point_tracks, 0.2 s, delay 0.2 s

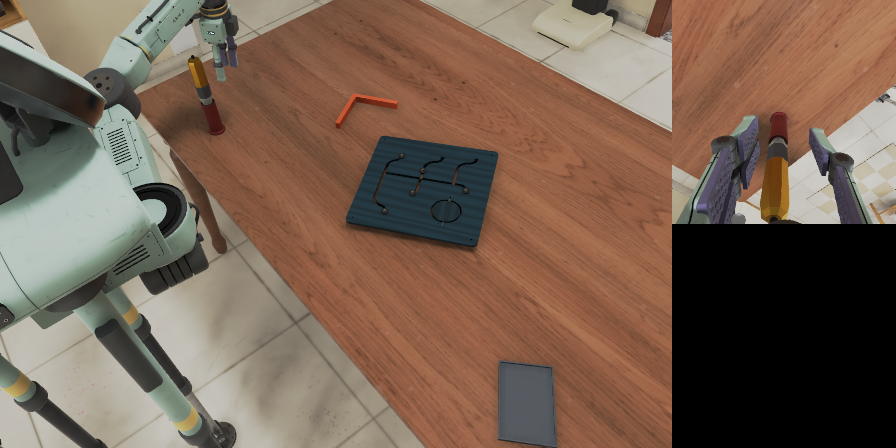R -276 -389 1423, 1 64 77, -17 76 -63, 52. Base. Camera 1014, -11 -64 -76
0: (215.6, 22.1, 1.330)
1: (228.0, 57.7, 1.445)
2: (219.5, 74.7, 1.400)
base: (0.000, 0.000, 0.000)

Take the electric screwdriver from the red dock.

0: (199.3, 21.8, 1.343)
1: (213.1, 56.6, 1.458)
2: (203.3, 73.6, 1.414)
